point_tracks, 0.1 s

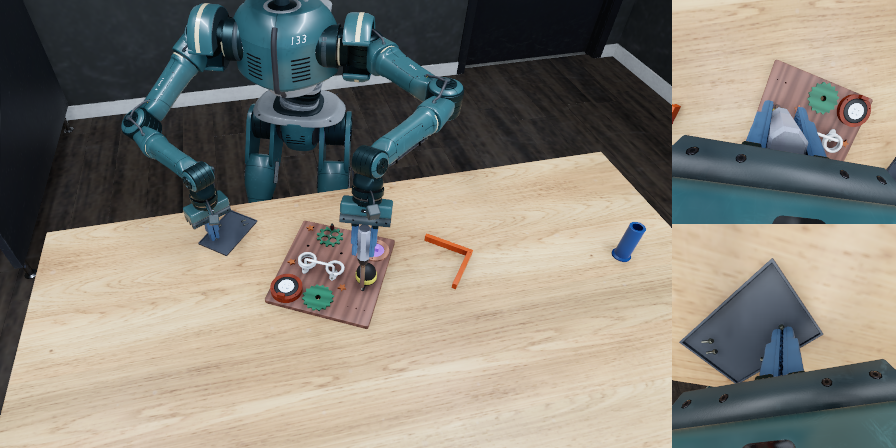R -336 29 1414, 1 70 71, -78 45 -44, 2. L 62 58 1160, -5 90 44, -99 -10 11, 28. Base. Camera 1044, -1 -70 -72
0: (204.5, 201.8, 1.328)
1: (216.3, 231.8, 1.419)
2: (209.3, 235.5, 1.409)
10: (366.1, 200.1, 1.108)
11: (351.8, 247.7, 1.163)
12: (372.8, 250.1, 1.157)
base: (0.000, 0.000, 0.000)

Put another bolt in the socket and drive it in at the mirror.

0: (204.5, 202.2, 1.329)
1: (216.0, 232.3, 1.419)
2: (209.6, 235.6, 1.410)
10: (366.1, 201.9, 1.111)
11: (357.9, 249.9, 1.165)
12: (366.8, 250.9, 1.163)
